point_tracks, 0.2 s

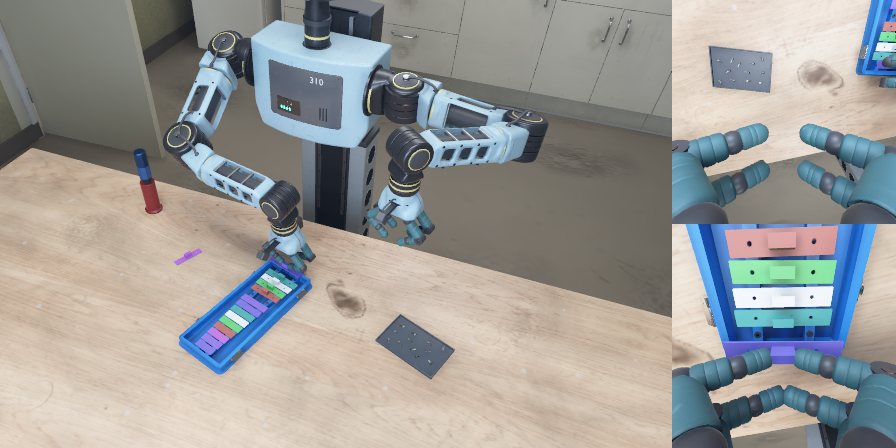R -109 96 1302, 5 66 75, -80 -42 42, 13, tips 19 -15 108, 19 14 108, -19 6 107, -19 -6 107. L 125 30 1103, -3 74 67, -82 -40 41, 23, tips 19 20 109, 19 -20 109, -19 -20 109, -19 20 109. Base. Camera 987, 3 -74 -67
0: (284.6, 230.3, 1.212)
1: (295.7, 265.1, 1.295)
2: (285.4, 259.0, 1.309)
3: (0.019, -0.015, 0.108)
4: (0.019, 0.014, 0.108)
5: (-0.019, 0.006, 0.107)
6: (-0.019, -0.006, 0.107)
10: (402.0, 192.5, 1.023)
11: (386.5, 233.3, 1.112)
12: (404.4, 242.0, 1.094)
13: (0.019, 0.020, 0.109)
14: (0.019, -0.020, 0.109)
15: (-0.019, -0.020, 0.109)
16: (-0.019, 0.020, 0.109)
base: (0.000, 0.000, 0.000)

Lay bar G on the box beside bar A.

0: (284.5, 231.5, 1.216)
1: (293.6, 265.2, 1.301)
2: (287.4, 261.6, 1.310)
3: (0.019, -0.012, 0.106)
4: (0.019, 0.009, 0.105)
5: (-0.019, 0.002, 0.104)
6: (-0.019, -0.002, 0.104)
10: (401.5, 192.3, 1.023)
11: (386.1, 233.1, 1.112)
12: (404.0, 241.7, 1.094)
13: (0.019, 0.019, 0.109)
14: (0.019, -0.019, 0.109)
16: (-0.019, 0.019, 0.109)
